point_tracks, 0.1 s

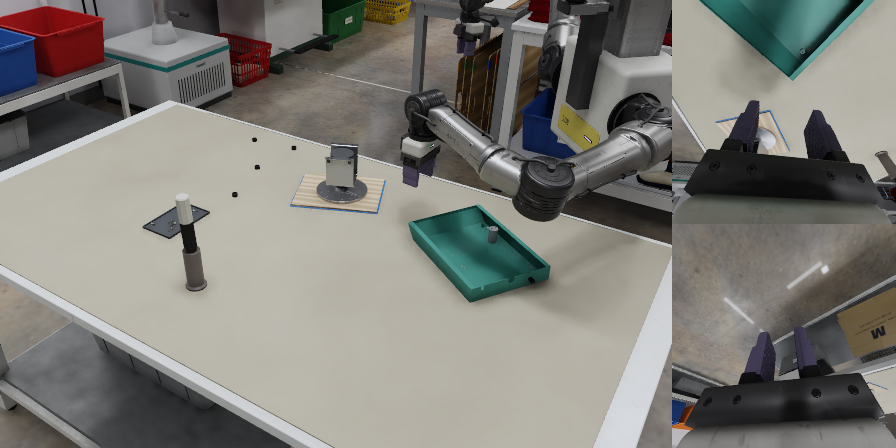R 451 -603 2281, -5 86 50, 51 46 -73, 27. L 195 -117 1557, -3 83 56, -60 43 -67, 57. Base. Camera 899, -1 -85 -53
0: (469.7, 14.8, 2.220)
1: (460.0, 48.3, 2.298)
2: (468.7, 51.8, 2.264)
10: (422.4, 128.0, 1.490)
11: (408.6, 180.1, 1.531)
12: (425.3, 167.8, 1.583)
base: (0.000, 0.000, 0.000)

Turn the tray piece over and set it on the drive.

0: (469.8, 14.9, 2.220)
1: (460.1, 48.4, 2.298)
2: (468.8, 51.9, 2.264)
10: (426.6, 136.3, 1.469)
11: (412.6, 188.0, 1.514)
12: (430.8, 177.5, 1.557)
